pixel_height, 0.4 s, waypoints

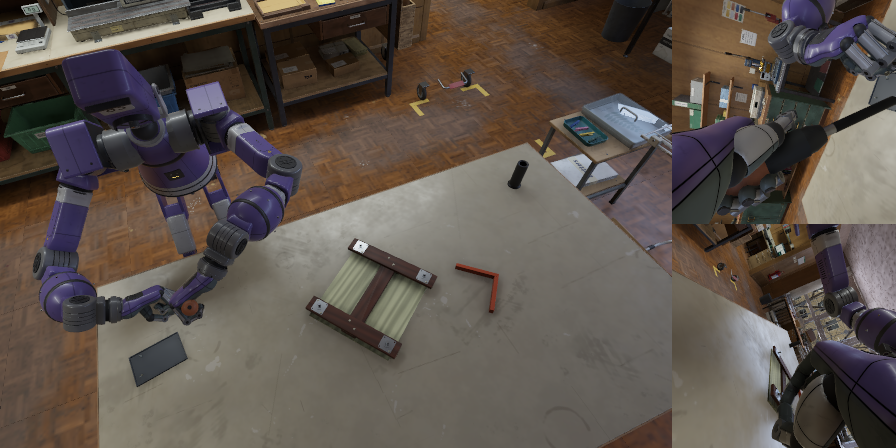R -480 960 455, 59 79 -16, 59 -29 75, 0, tips 18 40 106, 19 53 108, 6 44 64, -10 42 57. L -358 822 346, 9 75 -66, 95 15 29, 0, tips 65 -96 79, 21 -30 71, 5 -26 64, -11 -25 57. Base. Camera 1119, -4 79 61, 100 5 0

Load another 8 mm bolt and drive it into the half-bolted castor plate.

R183307165491486475501t501503498i501497499r500500501 L189330287502502503500t499499501i500500497m500497496r500498496 B500500500
